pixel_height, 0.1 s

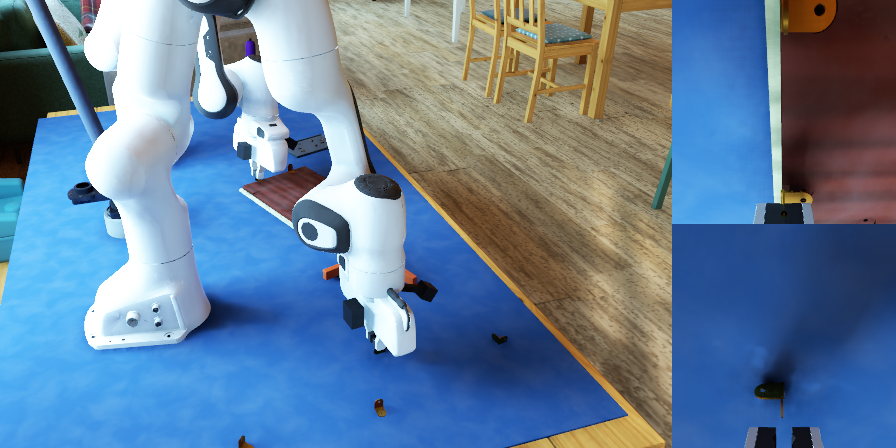R 53 722 905, 0 100 0, 41 0 -91, 9. L -209 720 1564, -11 99 -8, 60 0 -80, 0. Camera 758, -1 49 87, 100 2 0

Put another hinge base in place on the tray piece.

R376339030500498500501 L257173034500500500499
